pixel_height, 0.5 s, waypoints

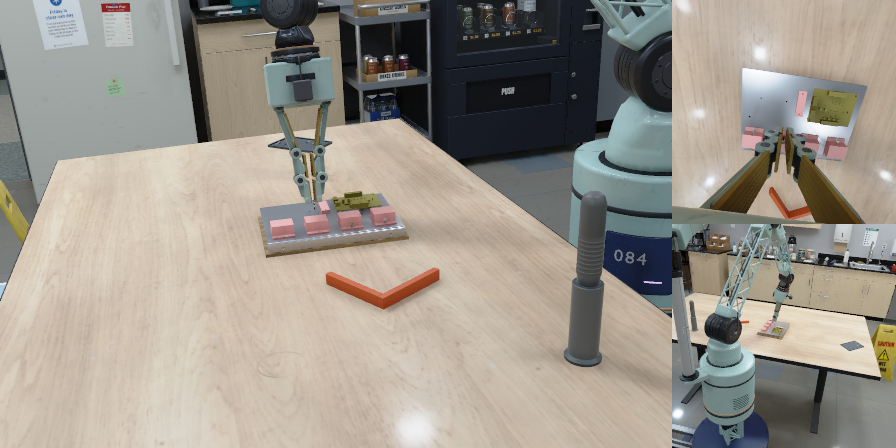R -76 464 1310, 5 98 -19, 98 -2 17, 6. Base. Camera 550, -2 38 93, 100 6 0

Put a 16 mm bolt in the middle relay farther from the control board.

R311200066498500501494 B500500500
